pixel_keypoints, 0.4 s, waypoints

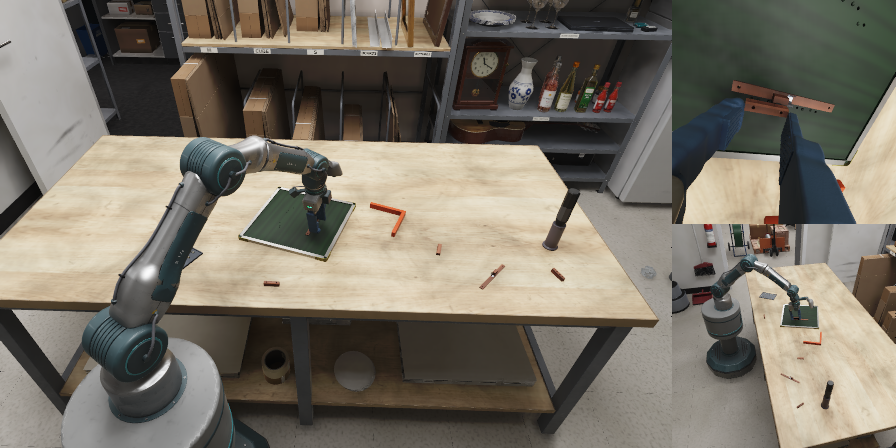R -52 -21 1413, 7 61 79, 33 -76 56, 44. Base. Camera 926, 1 -77 -63

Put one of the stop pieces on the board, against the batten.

R480458503481502505486485501 B500501500
